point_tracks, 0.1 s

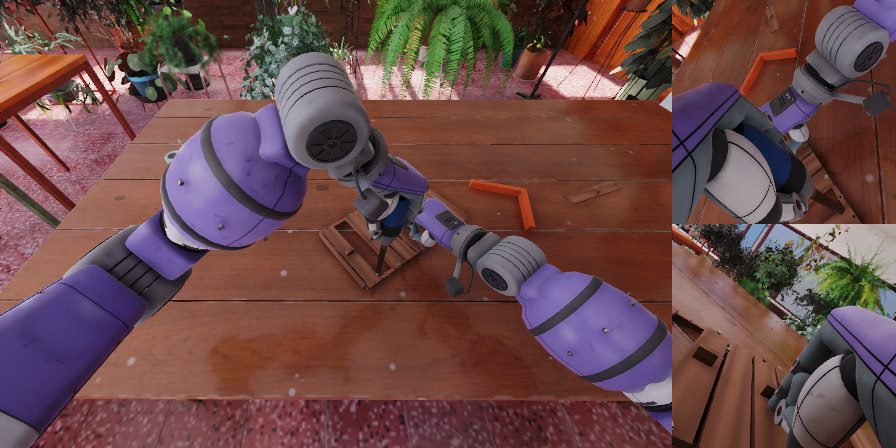R 153 8 584, -27 18 95, -42 -91 5, 0, tips 21 44 81, 18 47 124, 6 44 75, -10 40 66. L 78 5 398, -4 64 77, -87 36 -34, 27, tips 16 -27 124, 21 -70 125, 4 -68 124, -12 -65 121. Base. Head 0 50. Camera 479, 0 -64 -77
0: (439.5, 215.3, 0.470)
1: (406.5, 230.5, 0.583)
2: (402.6, 222.3, 0.584)
3: (0.021, 0.044, 0.081)
4: (0.018, 0.047, 0.124)
5: (0.006, 0.044, 0.075)
6: (-0.010, 0.040, 0.066)
10: (406.5, 160.9, 0.306)
11: (374.3, 232.1, 0.390)
12: (399.3, 220.7, 0.406)
13: (0.016, -0.027, 0.124)
14: (0.021, -0.070, 0.125)
15: (0.004, -0.068, 0.124)
16: (-0.012, -0.065, 0.121)
base: (0.000, 0.000, 0.000)
head: (0.003, 0.873)

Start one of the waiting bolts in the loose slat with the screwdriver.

0: (439.4, 215.4, 0.470)
1: (406.4, 230.6, 0.583)
2: (402.5, 222.3, 0.584)
3: (0.021, 0.045, 0.081)
4: (0.017, 0.048, 0.125)
10: (407.5, 162.0, 0.304)
11: (379.0, 231.7, 0.390)
12: (396.2, 223.8, 0.402)
13: (0.019, -0.056, 0.113)
14: (0.020, -0.052, 0.120)
15: (0.005, -0.060, 0.120)
